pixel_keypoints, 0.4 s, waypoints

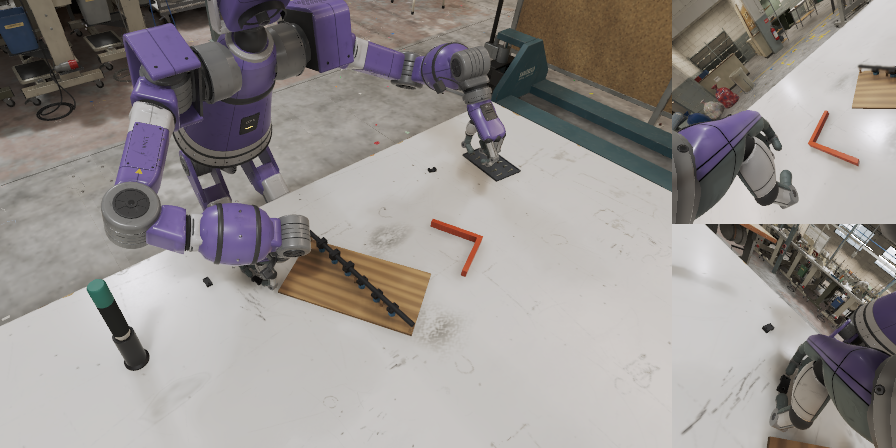R -179 132 1071, -1 73 69, -82 -40 41, 19, tips 17 23 106, 17 70 107, 7 44 74, -10 40 66. L 339 -155 1124, -1 72 69, -46 -62 64, 20, tips 16 -23 106, 17 -71 107, 6 -44 74, -10 -41 66. Base. Camera 1596, 1 -72 -69

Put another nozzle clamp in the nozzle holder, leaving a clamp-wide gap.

R417531501427589503417580500t500500500i500500500m500500500r500500500 L650338500633397500644410500i500501500m500500500r500500500 B499500500
